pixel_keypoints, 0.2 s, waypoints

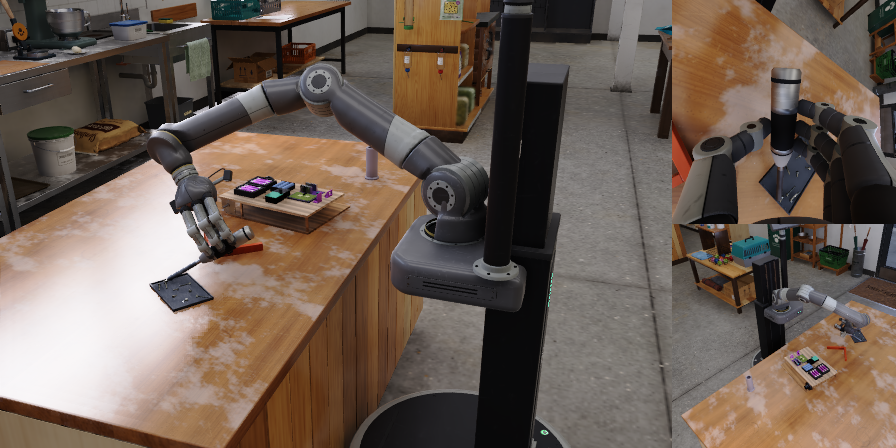R -267 47 1591, 49 86 -17, -15 -10 -98, 27, tips 0 -27 175, 30 24 177, 0 23 177, -30 23 177. Base. Camera 751, -2 -92 -39

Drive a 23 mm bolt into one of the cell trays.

R358462503385525503383524512t500525490i500486495m500486495r500485494 B500500500
